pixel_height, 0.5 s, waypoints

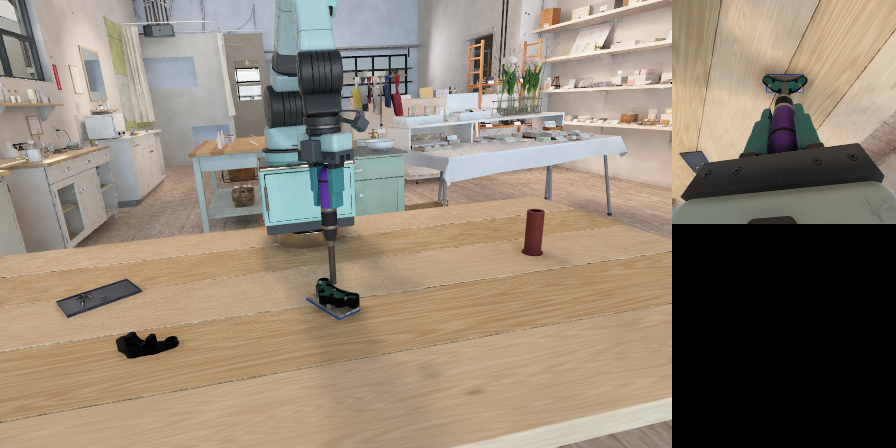R -24 178 736, 1 100 0, 75 0 -66, 30. Camera 392, -2 29 96, 100 6 0

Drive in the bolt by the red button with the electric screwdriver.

R314194218500503500490
